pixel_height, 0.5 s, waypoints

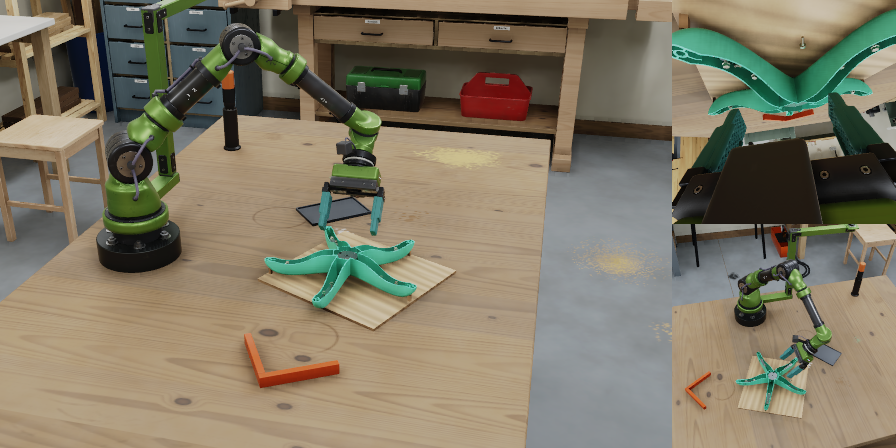R 20 728 1496, -17 71 -69, 97 0 -24, 94. Camera 809, 0 44 90, 100 1 0

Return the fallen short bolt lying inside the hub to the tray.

R359226078500497500460
